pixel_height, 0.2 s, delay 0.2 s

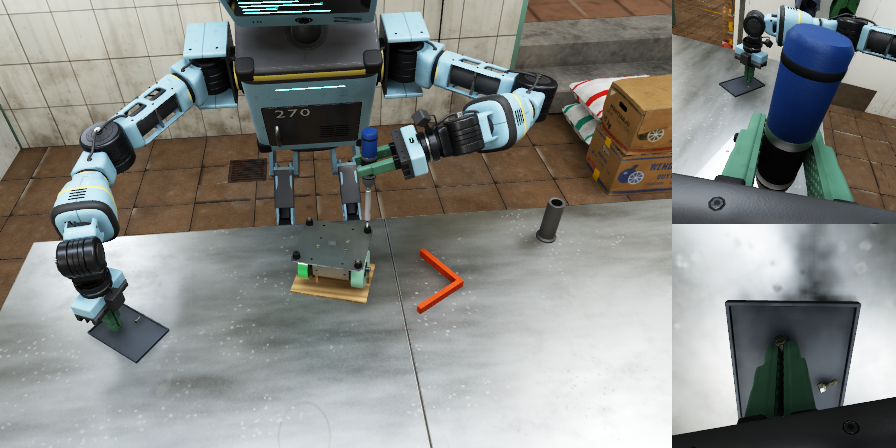R -505 933 716, 0 100 0, 30 0 95, 3. L 34 650 883, -96 25 -10, -10 0 99, 31. Base. Camera 948, -2 67 74, 100 3 0

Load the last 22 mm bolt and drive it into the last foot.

R114323015500500500497 L361165296500500500469
